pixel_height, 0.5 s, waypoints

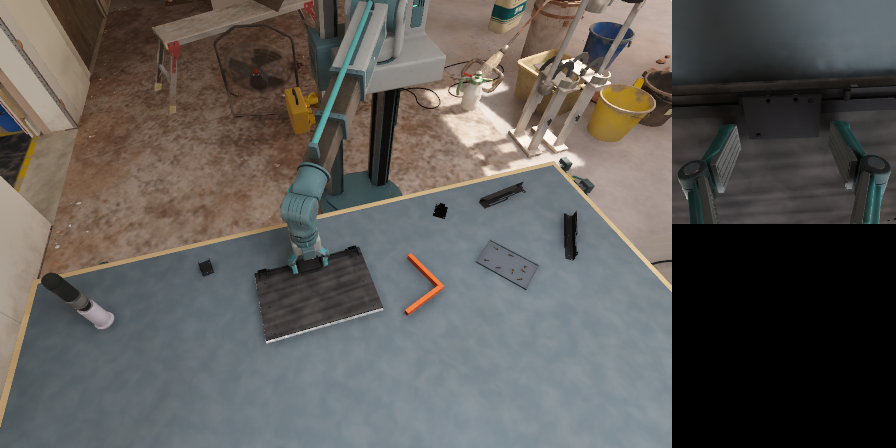R -98 869 528, 2 100 -4, 96 -1 27, 73. Base. Camera 909, -2 79 61, 100 3 0

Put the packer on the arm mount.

R327247072500487501503
